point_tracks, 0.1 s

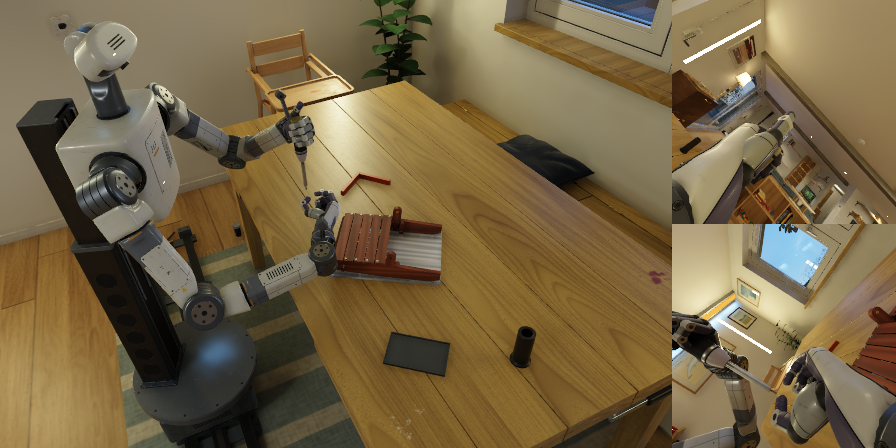R -73 -83 1438, -63 -59 51, 78 -47 41, 7, tips 18 31 107, 18 62 107, 6 43 74, -10 40 66, -22 39 59. L -130 -234 1289, -42 40 -82, -86 11 49, 0, tips 69 -93 80, 22 -48 85, 5 -40 79, -11 -41 78, -29 -44 74. Base. Camera 1037, -7 -77 -63
0: (335.7, 218.4, 1.376)
1: (305.5, 196.1, 1.432)
2: (313.0, 191.9, 1.443)
3: (0.018, 0.031, 0.107)
4: (0.018, 0.062, 0.107)
5: (0.006, 0.043, 0.074)
6: (-0.010, 0.040, 0.066)
7: (-0.022, 0.039, 0.059)
10: (305.7, 120.5, 1.387)
11: (280.8, 132.4, 1.294)
12: (287.1, 130.8, 1.284)
13: (0.069, -0.093, 0.080)
14: (0.022, -0.048, 0.085)
15: (0.005, -0.040, 0.079)
16: (-0.011, -0.041, 0.078)
17: (-0.029, -0.044, 0.074)
base: (0.000, 0.000, 0.000)

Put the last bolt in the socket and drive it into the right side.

0: (338.6, 224.3, 1.331)
1: (307.8, 203.8, 1.396)
2: (315.5, 199.5, 1.407)
5: (0.006, 0.044, 0.074)
7: (-0.021, 0.039, 0.059)
10: (307.6, 124.9, 1.380)
11: (282.6, 137.4, 1.288)
12: (288.9, 135.8, 1.278)
13: (0.065, -0.095, 0.080)
14: (0.022, -0.047, 0.083)
15: (0.005, -0.042, 0.074)
16: (-0.011, -0.041, 0.074)
17: (-0.029, -0.044, 0.072)
